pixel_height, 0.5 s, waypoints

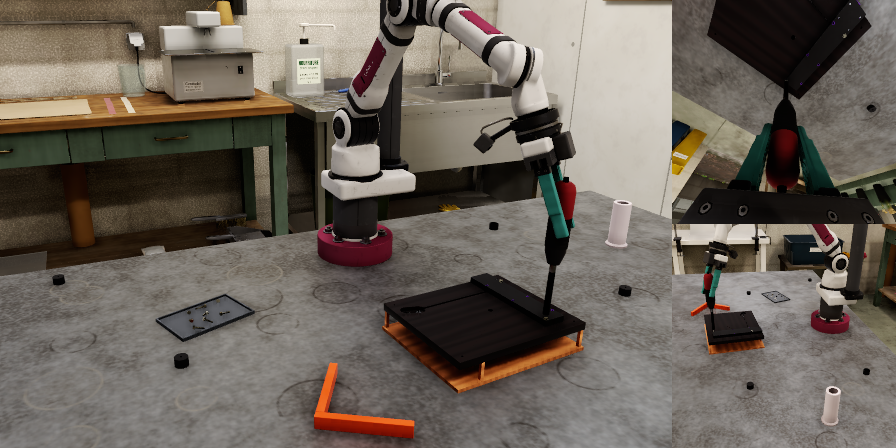R 341 315 865, 31 93 -19, 51 0 86, 34. Camera 537, 0 34 94, 100 0 0

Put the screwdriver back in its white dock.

R584208240500493499466
